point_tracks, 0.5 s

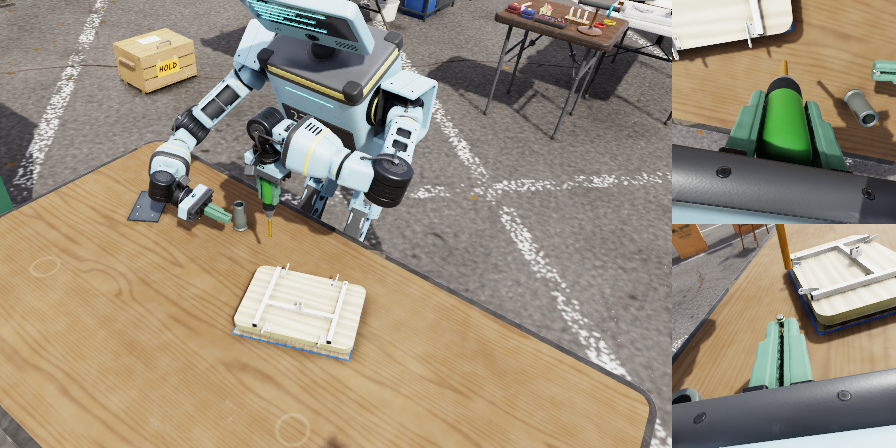R -310 -17 1462, 90 43 -6, -34 60 -73, 3. L -174 -71 1337, -6 75 66, -82 -41 40, 33. Base. Camera 1094, 7 -75 -65
0: (187.8, 198.6, 1.470)
1: (227.3, 214.5, 1.470)
2: (223.3, 219.3, 1.454)
10: (266.4, 156.6, 1.258)
11: (260.0, 191.6, 1.347)
12: (275.7, 199.5, 1.326)
base: (0.000, 0.000, 0.000)

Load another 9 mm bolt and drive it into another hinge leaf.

0: (187.8, 198.6, 1.469)
1: (227.5, 214.1, 1.472)
2: (223.0, 219.5, 1.453)
10: (228.0, 135.9, 1.266)
11: (225.3, 172.8, 1.353)
12: (237.5, 179.0, 1.336)
